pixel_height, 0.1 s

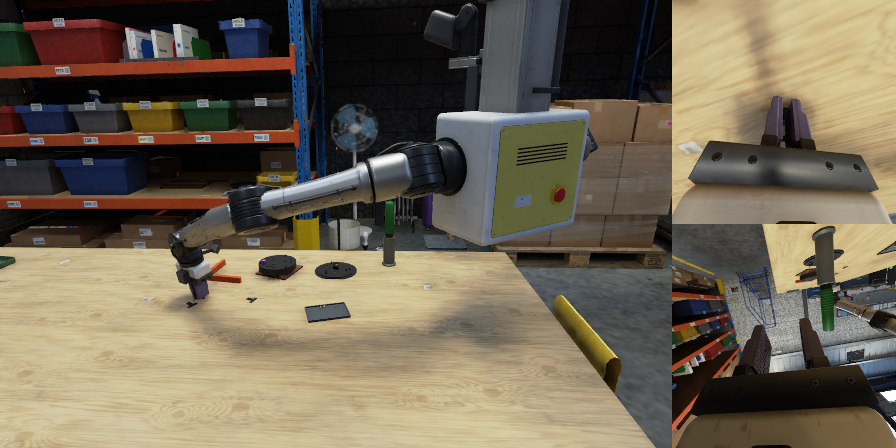R 355 417 1452, -90 43 -3, 3 0 -100, 38. L -416 567 1133, 8 99 11, 81 0 -58, 8. Base. Camera 583, -1 31 95, 100 3 0

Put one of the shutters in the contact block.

R438207166 L204289018500500500499 B500500500
